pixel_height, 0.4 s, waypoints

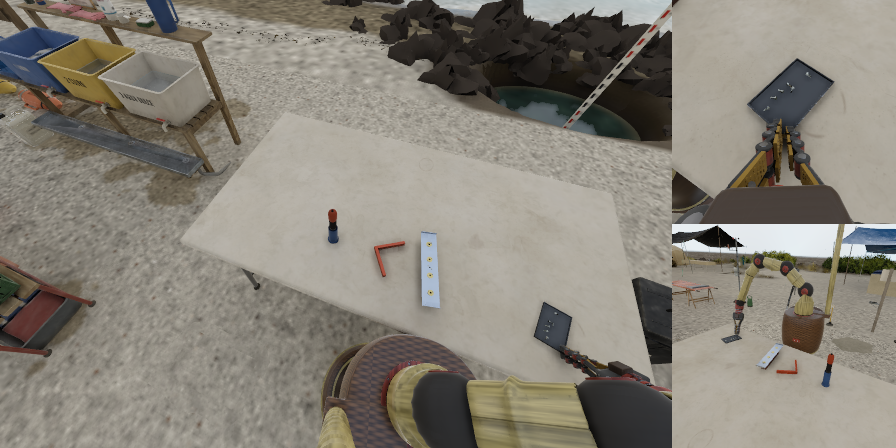R 768 943 85, -8 83 55, 99 0 14, 6. Base. Camera 970, 0 85 53, 100 0 0

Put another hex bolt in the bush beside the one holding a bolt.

R570351037500500499495 B500499500
